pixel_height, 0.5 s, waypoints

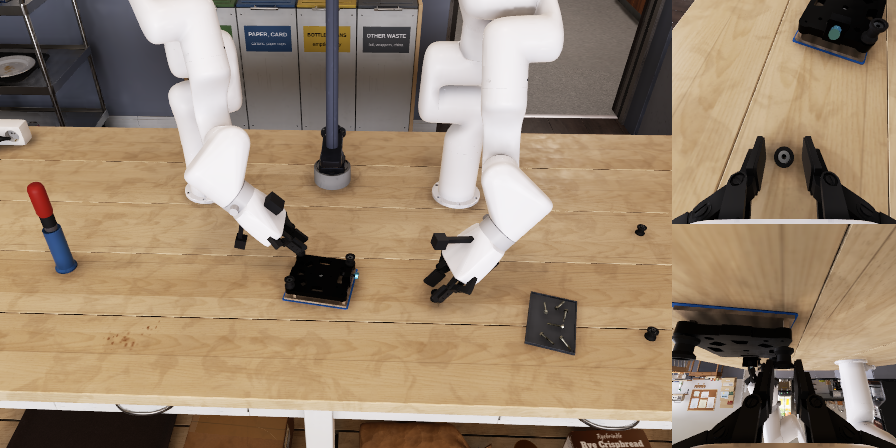R -96 859 1006, 71 71 -3, 5 0 100, 21. L 213 892 898, -65 74 -15, -22 1 98, 40. Camera 936, 0 63 78, 100 1 0

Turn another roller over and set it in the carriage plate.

R295242070500500500489 L440284042500500505500
